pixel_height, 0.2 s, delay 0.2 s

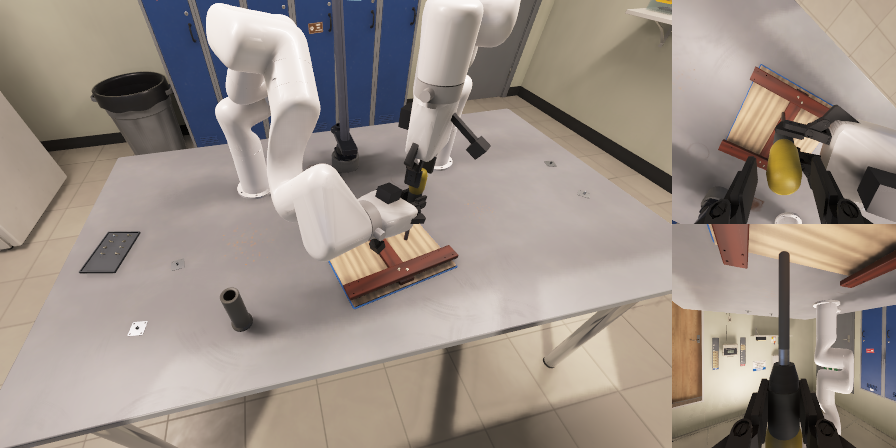R 156 441 510, 71 26 66, -68 0 73, 29. L 165 366 519, -1 100 -1, -61 -1 -79, 54. Camera 658, -1 71 71, 100 2 0

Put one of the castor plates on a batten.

R409199218500501500471 L431150330500491500500
